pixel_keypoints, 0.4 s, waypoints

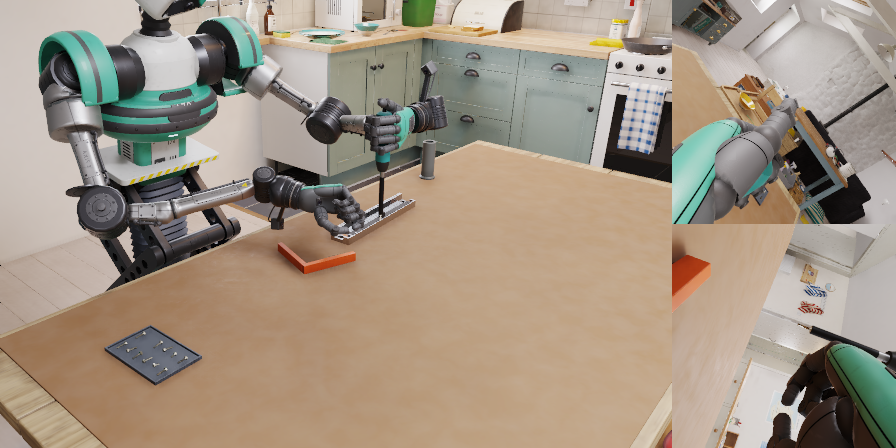R 36 15 1293, 52 61 -60, 85 -30 43, 1, tips 18 35 106, 18 59 108, 6 43 74, -10 40 66, -22 39 59. L 40 -208 1272, -99 4 -13, -14 -43 89, 0, tips 65 -96 79, 22 -51 85, 5 -48 85, -12 -46 84, -30 -56 82. Base. Camera 658, 1 -91 -41

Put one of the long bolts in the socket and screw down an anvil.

R465463469484532478490528474t500500500i500500500m500500500r500500499l500500500 L577338574525340564528344565t500500500i500500497m500500497r500500498l500500500
